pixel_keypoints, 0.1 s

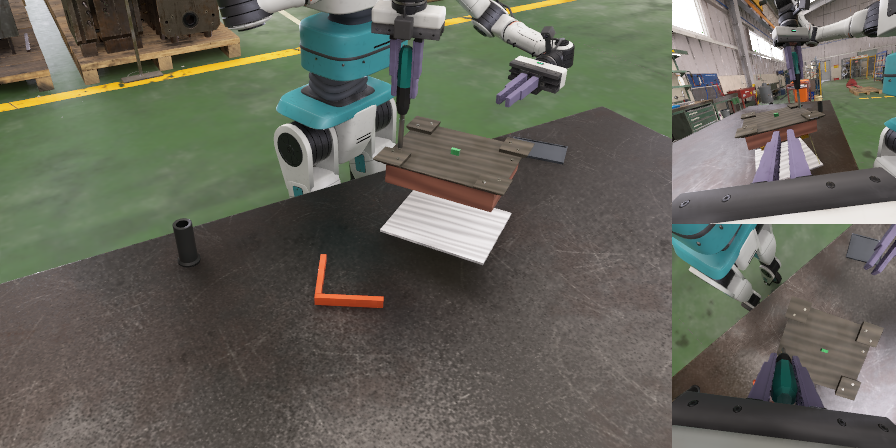R 137 -270 1183, 3 76 65, 94 19 -27, 27. L 393 -290 1371, -69 53 -49, -72 -41 56, 13. Base. Camera 802, 0 -81 -59

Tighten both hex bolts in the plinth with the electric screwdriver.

R570212500562298497572300503 L694281500661310500673316500 B500500500
